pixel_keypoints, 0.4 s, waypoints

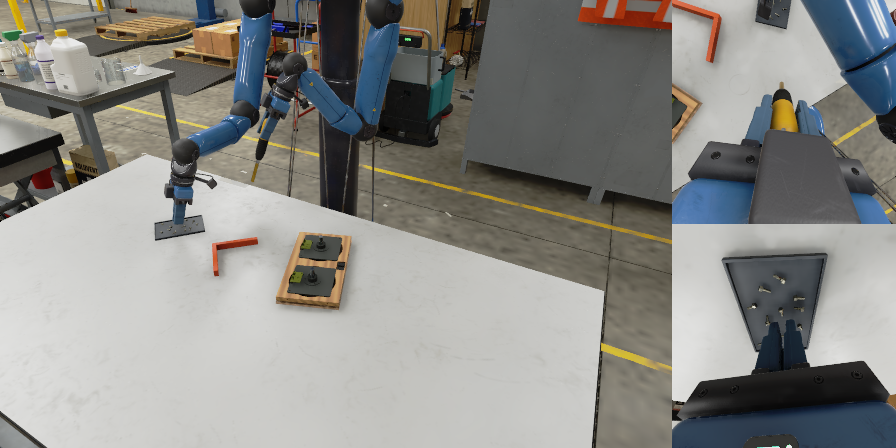R -490 -15 1383, -25 87 42, 47 49 -73, 8. L -225 -284 1393, -47 81 35, -34 -53 78, 32. Base. Camera 791, 1 -83 -55

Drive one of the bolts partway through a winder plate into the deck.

R346441502341489504344497499 L444310499427361491428365509 B500500500
